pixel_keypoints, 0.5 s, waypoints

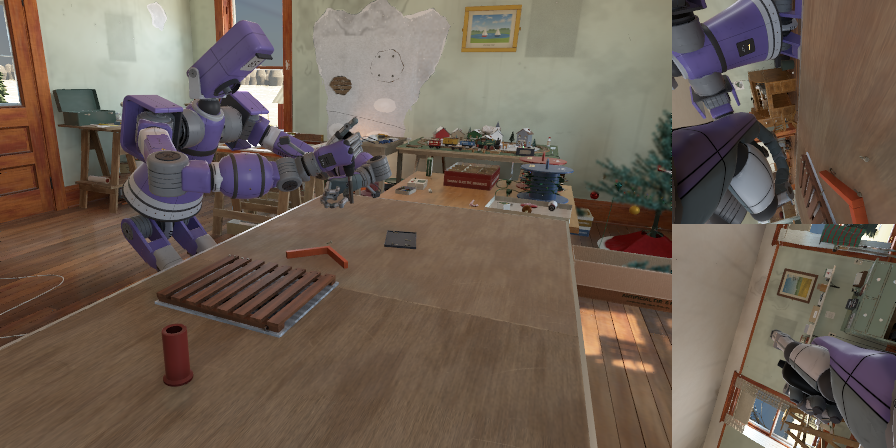R 66 -235 1207, 71 -55 43, 58 13 -80, 0, tips 66 95 79, 21 34 77, 5 29 64, -11 28 61. L -15 -51 1407, -28 69 -67, 96 16 -23, 0, tips 18 -43 106, 21 -50 108, 7 -44 66, -10 -42 58. Base. Camera 1237, 2 -96 -29

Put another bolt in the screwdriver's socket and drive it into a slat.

R491396499522363500527362500t498501500i500500496m500502497r500501498 L505436499497474499491473500t501492495i500507496m500500500r500500499 B479416568
